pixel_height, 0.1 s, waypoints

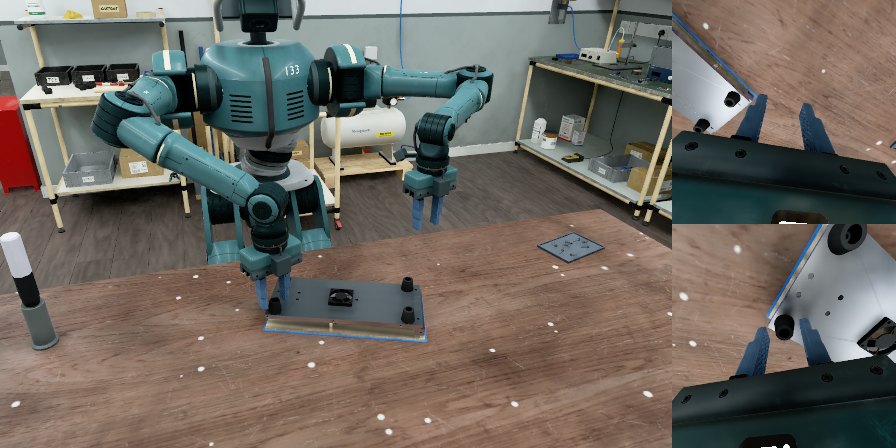R -118 587 801, 0 100 0, 78 0 63, 38. L 204 504 976, 0 100 0, 85 0 53, 41. Base. Camera 656, 0 47 89, 100 -1 0

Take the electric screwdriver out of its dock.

R267281108500511500508 L425220152500500500501 B500500500
